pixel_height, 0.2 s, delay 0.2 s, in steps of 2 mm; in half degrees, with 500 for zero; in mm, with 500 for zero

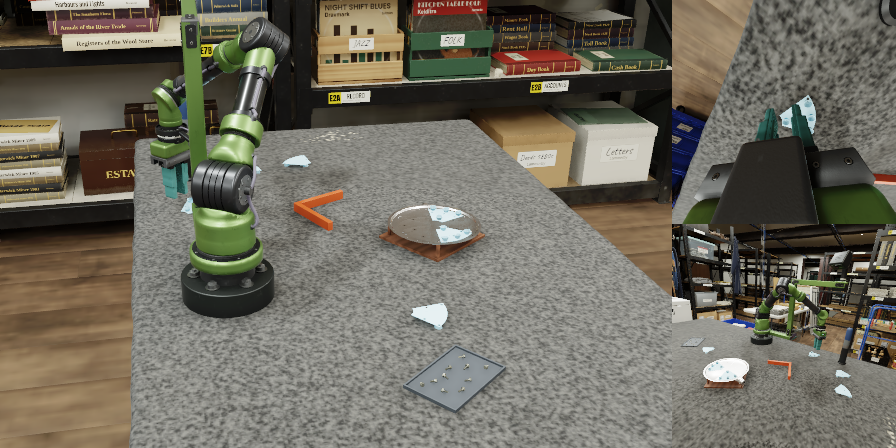R -353 730 1715, 0 100 0, 55 0 83, 23. Camera 1534, 0 43 90, 100 -1 0

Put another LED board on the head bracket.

R181194397500501500500
